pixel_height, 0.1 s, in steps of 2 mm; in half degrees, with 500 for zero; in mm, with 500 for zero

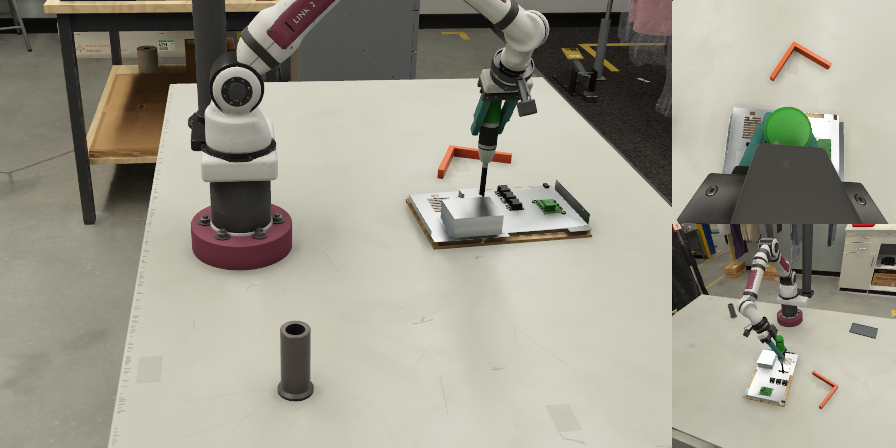R 283 579 1483, -9 86 50, 98 0 18, 33. Camera 1496, 1 47 89, 100 -2 0

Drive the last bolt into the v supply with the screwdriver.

R487123462499500500491
